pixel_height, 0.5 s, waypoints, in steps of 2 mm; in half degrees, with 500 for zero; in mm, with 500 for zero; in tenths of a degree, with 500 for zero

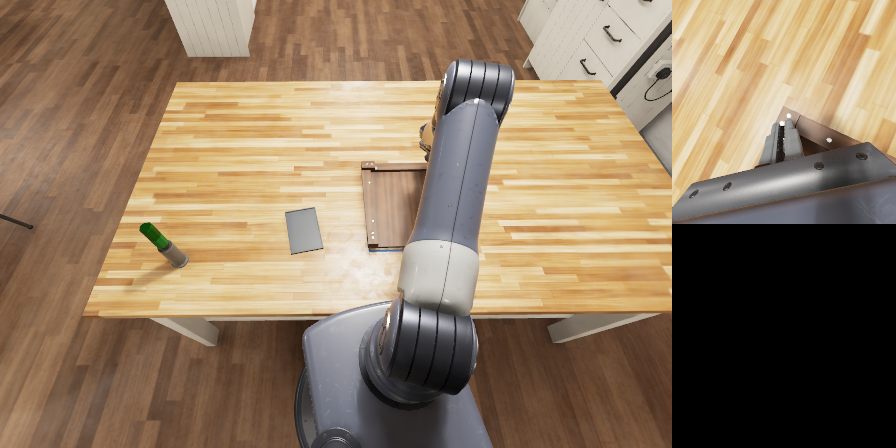R 339 758 696, 36 85 38, 67 4 -74, 6. Base. Camera 1581, 0 86 51, 100 0 0

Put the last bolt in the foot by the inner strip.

R439159410500500500494 B500500500
